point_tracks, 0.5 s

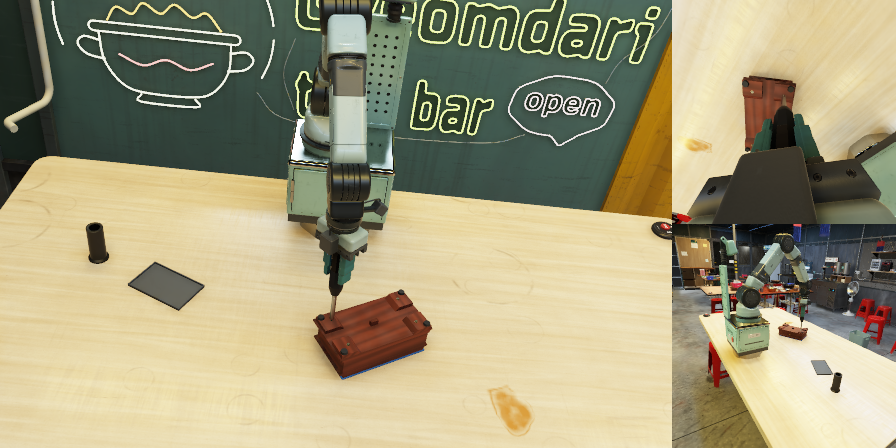R 3 97 1419, -9 78 62, -71 -48 51, 29. Camera 1917, 9 -79 -61
0: (341.9, 224.6, 1.345)
1: (345.2, 277.5, 1.406)
2: (327.7, 264.8, 1.432)

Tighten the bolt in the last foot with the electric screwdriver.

0: (341.7, 226.0, 1.348)
1: (339.7, 275.1, 1.416)
2: (332.7, 270.0, 1.427)
